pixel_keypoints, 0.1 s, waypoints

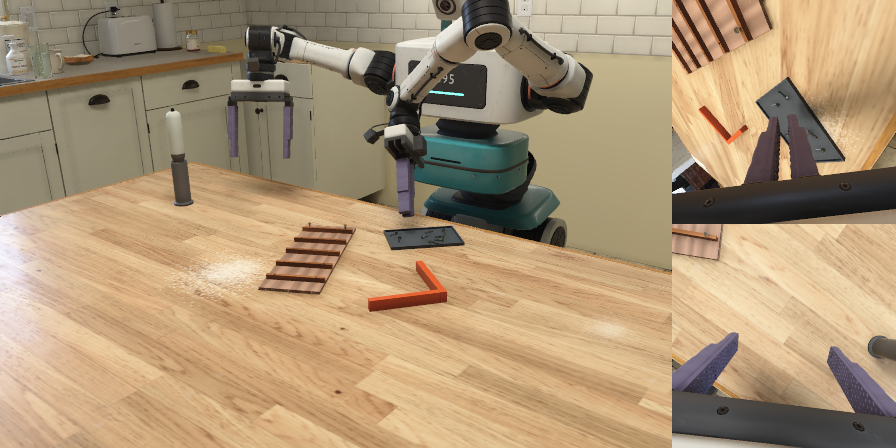R -177 -167 1557, -2 99 13, -97 -5 22, 117. L 146 -31 1380, -1 94 -35, 42 32 85, 11. Base. Camera 1275, -3 -94 -35

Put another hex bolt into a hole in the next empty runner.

R424315500452394500397391500 L574399499582479497573473500 B500500500
